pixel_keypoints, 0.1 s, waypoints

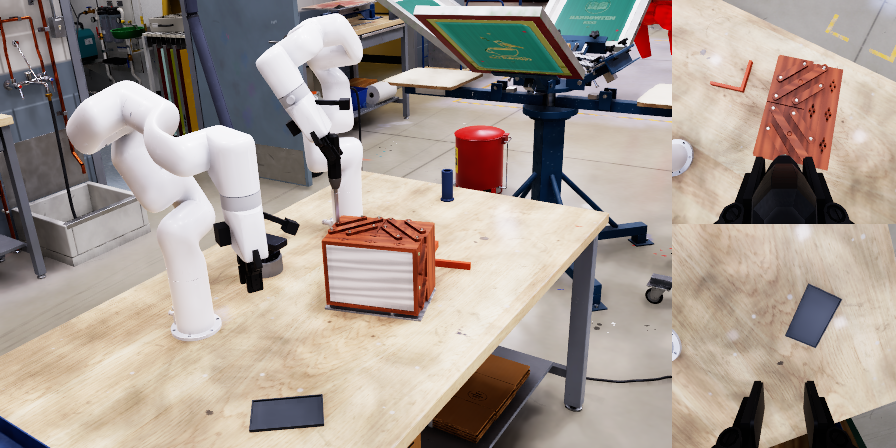R -167 101 1378, 6 92 39, 43 33 -84, 34. L -10 -180 1739, 55 79 27, -13 40 -91, 32. Camera 907, -7 -92 -39

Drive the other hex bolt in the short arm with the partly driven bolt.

R407491500410567501419583500 L468320499494382506496378489
